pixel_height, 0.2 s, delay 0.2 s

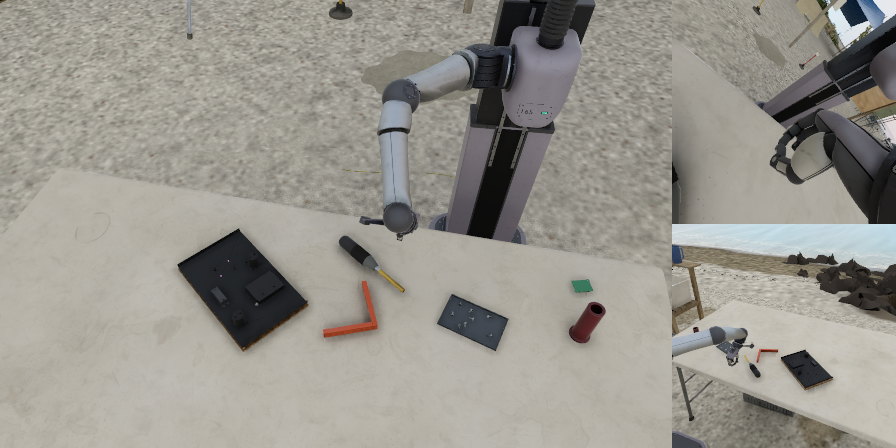R 163 1068 884, 1 100 0, 44 -1 90, 0, tips 15 34 90, 16 45 91, 5 37 57, -9 34 51. Base. Camera 1125, -1 76 65, 100 1 0

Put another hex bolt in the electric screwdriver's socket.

R402234057500500500500t500501500i500499500m500500500r500500500 B490511461
